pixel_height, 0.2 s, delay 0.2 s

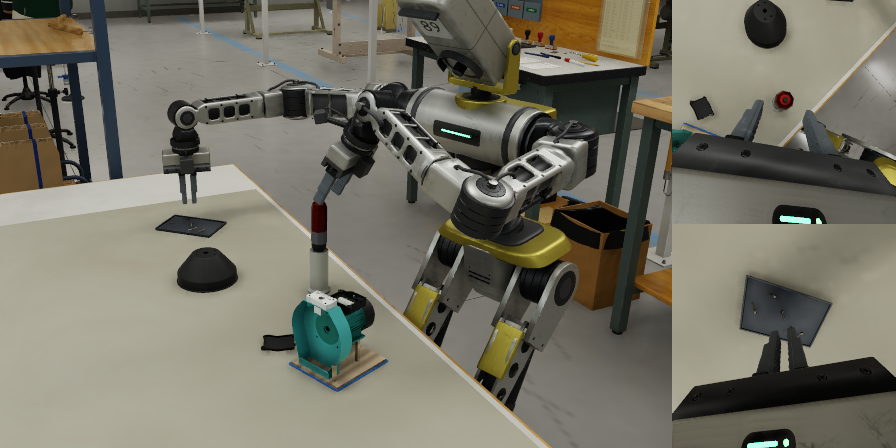R -356 646 1737, 0 100 1, 98 0 21, 11. L -10 504 1392, -41 88 25, 53 0 85, 56. Base. Camera 724, 0 38 93, 100 -1 0

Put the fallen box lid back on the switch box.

R187181120500500500500 L328171262500500500500 B500500500
